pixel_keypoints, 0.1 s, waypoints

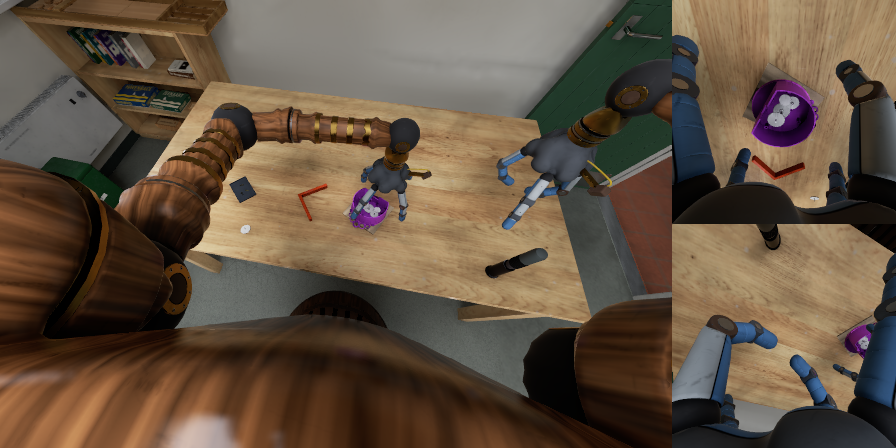R 505 -101 624, -1 43 90, -84 -49 23, 32, tips 0 -26 163, 146 0 158, 0 26 163, -146 0 158. L 168 -99 814, 0 43 90, 61 72 -34, 184, tips 0 103 182, 135 0 166, 0 -101 180, -133 0 168. Base. Camera 821, 0 -43 -90

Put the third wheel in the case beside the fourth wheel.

R717400500686450502671439498t500499500i499500501m500501500r501500501 L552428500566490498526429503t500506497i511500492m500491498r489500491 B500500500
